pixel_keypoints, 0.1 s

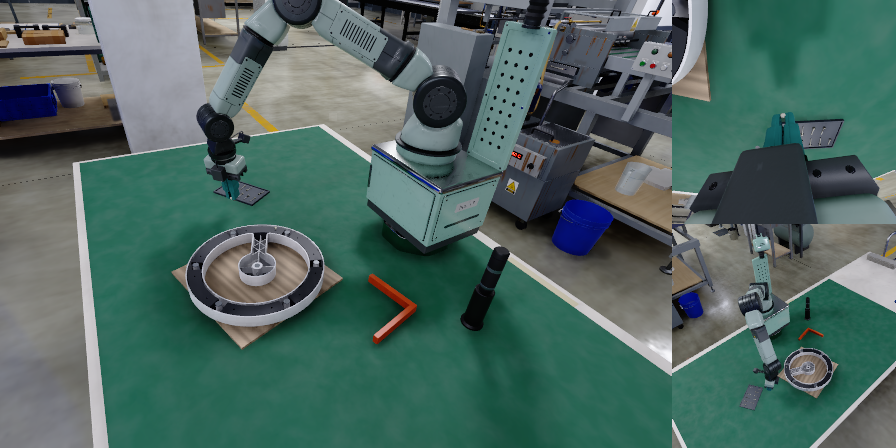R -292 -87 1030, -2 70 72, -96 -22 19, 6. Camera 616, 6 -81 -58

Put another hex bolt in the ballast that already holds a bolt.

R395399492402459480396457478
